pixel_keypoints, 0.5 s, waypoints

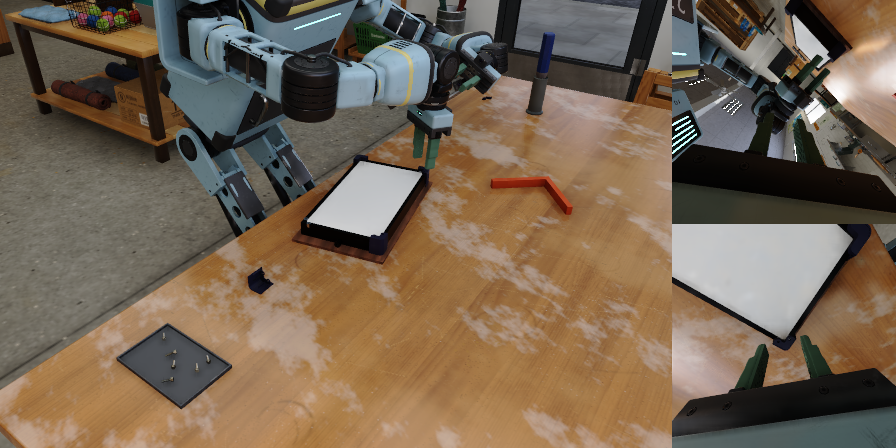R 193 -145 1269, -4 84 54, -36 -52 78, 46. L 285 -334 1354, -59 44 -67, 70 70 -16, 29. Base. Camera 645, 0 -84 -55

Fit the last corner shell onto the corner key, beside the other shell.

R594307489594395489580376490 L642266500628296500612276500 B500500500
